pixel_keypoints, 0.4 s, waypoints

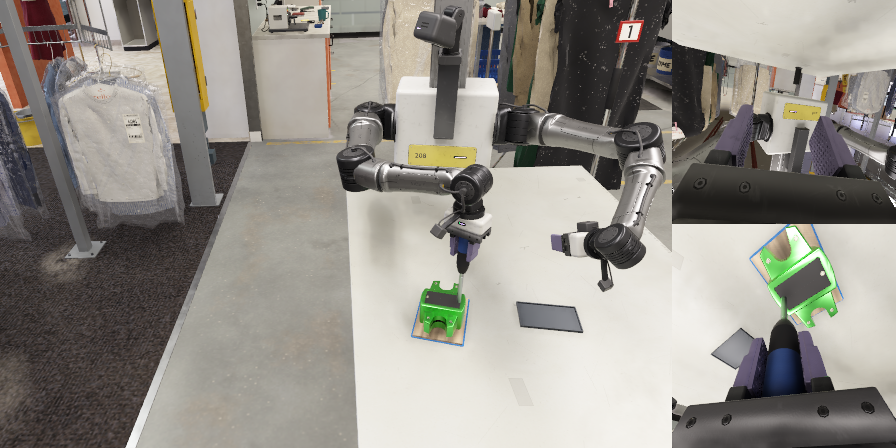R 301 63 1186, 3 86 50, -76 -31 58, 31. L 567 40 1231, -16 -4 99, -98 13 -15, 60. Base. Camera 878, -3 -86 -50

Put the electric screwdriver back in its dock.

R633443479632515488624510473 L763529501715526500745520500 B500500500
